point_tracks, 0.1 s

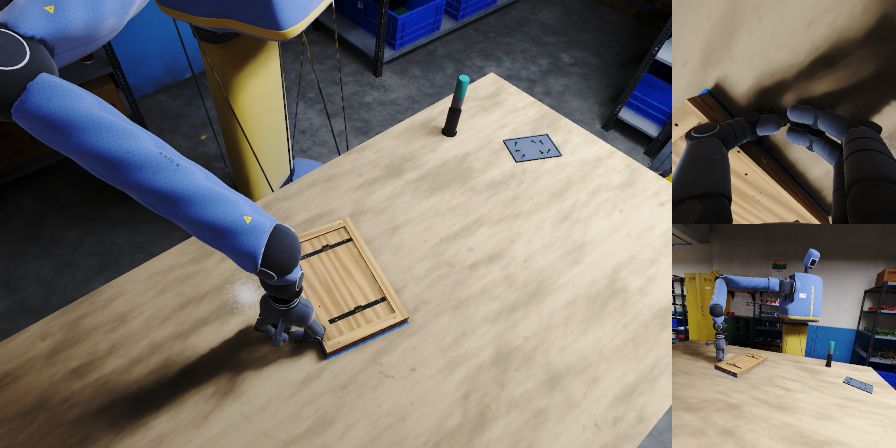R -99 248 1001, -1 60 80, -97 -20 14, 5, tips 0 -15 158, 15 13 160, -15 13 160. Base. Camera 954, 1 -60 -80
0: (286.5, 310.1, 0.905)
1: (296.1, 334.9, 0.999)
2: (285.4, 332.3, 1.003)
3: (0.000, -0.015, 0.158)
4: (0.015, 0.013, 0.160)
5: (-0.015, 0.013, 0.160)
base: (0.000, 0.000, 0.000)

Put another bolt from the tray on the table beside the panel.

0: (286.9, 309.8, 0.904)
1: (297.0, 334.8, 0.998)
2: (285.2, 331.9, 1.002)
4: (0.015, 0.015, 0.161)
5: (-0.015, 0.014, 0.161)
